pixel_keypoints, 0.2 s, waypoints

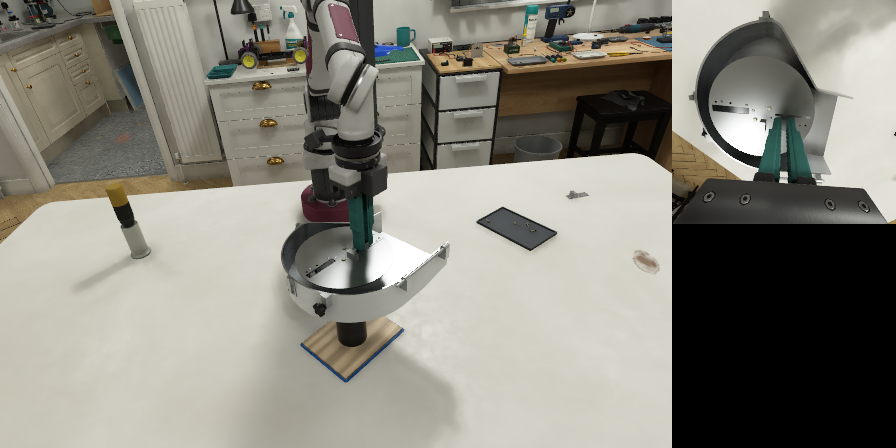R 43 25 689, 9 83 55, 73 -43 53, 7. Camera 613, -9 -83 -56

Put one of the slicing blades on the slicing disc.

R522420500518529496534514504
